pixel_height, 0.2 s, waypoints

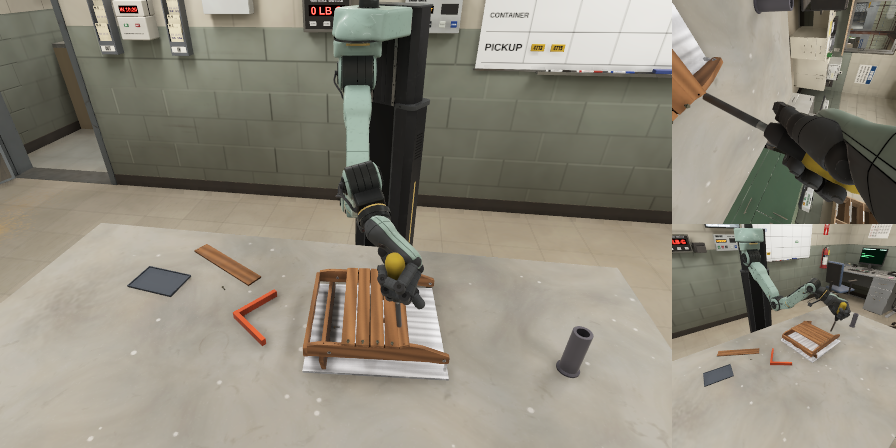R 76 525 552, -38 56 -73, 91 10 -40, 0, tips 79 115 95, 28 49 97, 7 45 91, -14 39 79. Base. Camera 768, -1 53 85, 100 1 0

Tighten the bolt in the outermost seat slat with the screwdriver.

R380308245500500500500t500499501i500500497m500501494r499503495 B500500500
